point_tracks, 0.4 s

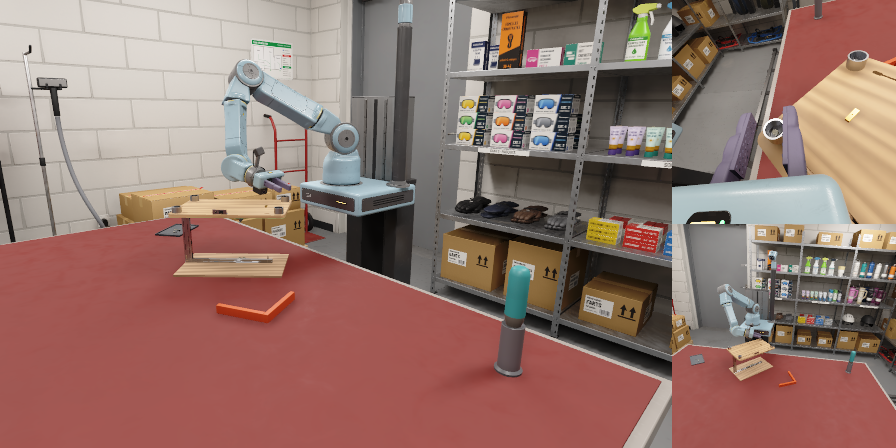R -170 -106 1300, 77 40 -50, -60 21 -77, 30. Base. Camera 450, 1 -97 -26
0: (251.1, 173.8, 1.360)
1: (283.9, 186.4, 1.320)
2: (272.2, 188.7, 1.281)
base: (0.000, 0.000, 0.000)

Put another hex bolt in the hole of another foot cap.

0: (250.5, 173.0, 1.361)
1: (283.3, 185.6, 1.321)
2: (271.5, 188.0, 1.283)
